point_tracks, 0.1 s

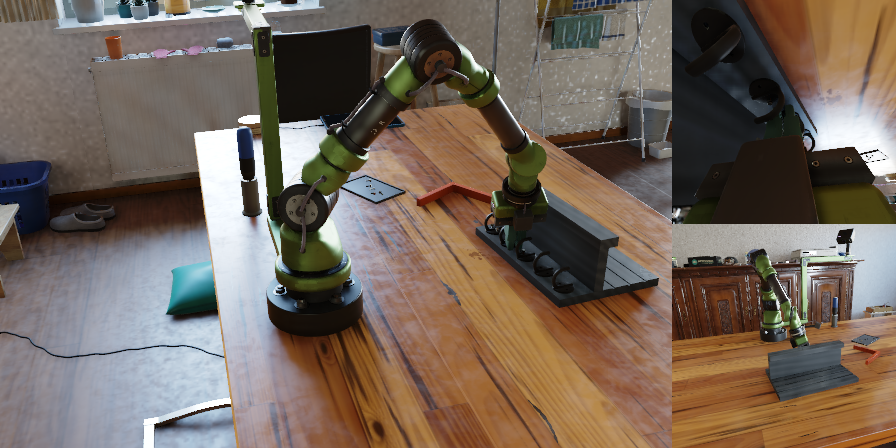R 351 34 1392, 9 69 72, -100 9 3, 6. Camera 1447, -4 -90 -44
0: (519.1, 196.5, 1.306)
1: (519.6, 239.5, 1.391)
2: (506.3, 240.7, 1.392)

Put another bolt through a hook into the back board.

0: (519.1, 196.5, 1.306)
1: (523.1, 239.2, 1.391)
2: (502.7, 241.0, 1.393)
